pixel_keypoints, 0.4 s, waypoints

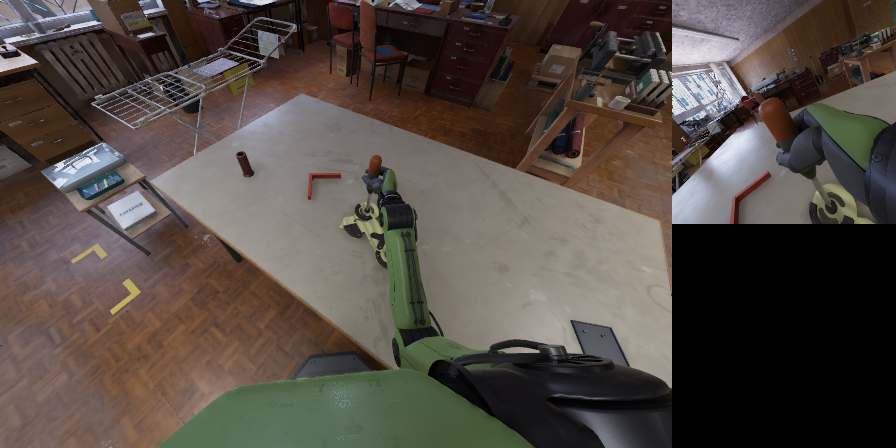R 95 -147 706, -61 -29 74, 70 -64 32, 3, tips 15 44 123, 24 64 124, 7 61 123, -10 44 56. Base. Head -5 54. Camera 1412, 0 -59 -81

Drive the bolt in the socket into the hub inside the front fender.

R559439502527432504530428500t503519492i498493498m498487492r500500500 B500500500
